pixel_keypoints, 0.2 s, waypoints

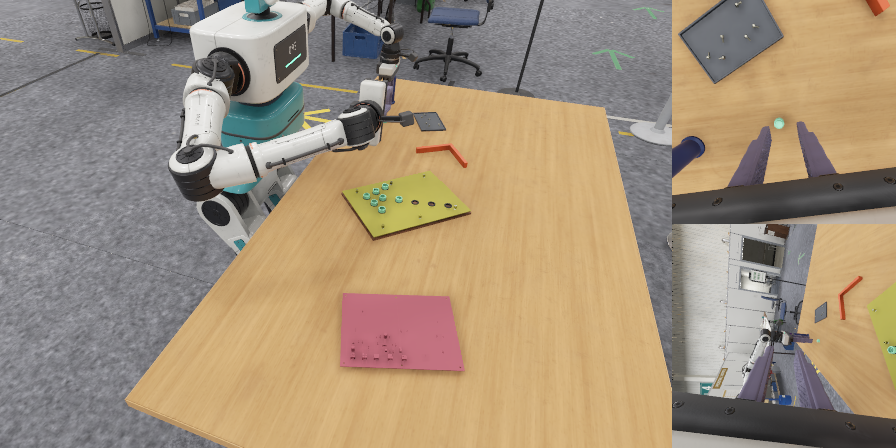R 119 -298 1024, 31 -45 84, -6 87 49, 32. L 192 -449 1634, 0 77 64, -33 61 -73, 40. Base. Camera 783, 0 -76 -64

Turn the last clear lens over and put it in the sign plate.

R539333513552289500550321506 L551284514546334514550324513 B500500500
